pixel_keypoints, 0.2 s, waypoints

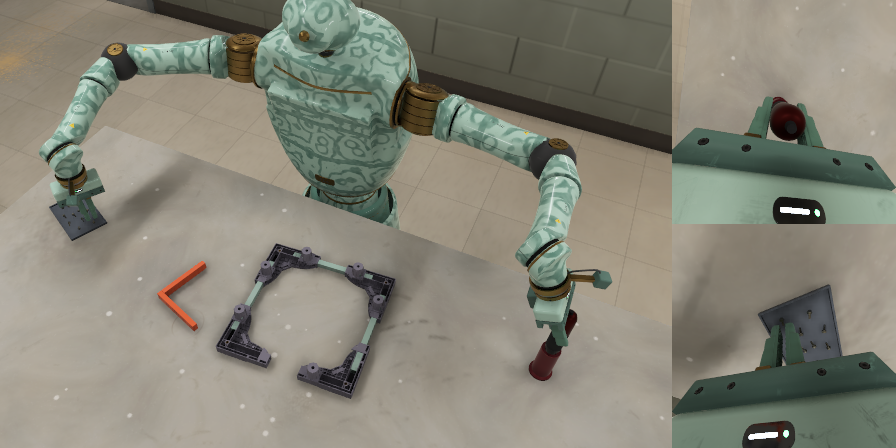R -631 -25 1511, 1 66 75, -86 38 -33, 7. L 435 205 1125, 39 74 55, -44 67 -60, 32. Base. Camera 1134, 0 -67 -74

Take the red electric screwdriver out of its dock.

R240437504262483505249490503 L718583483726661487731635482 B500500500
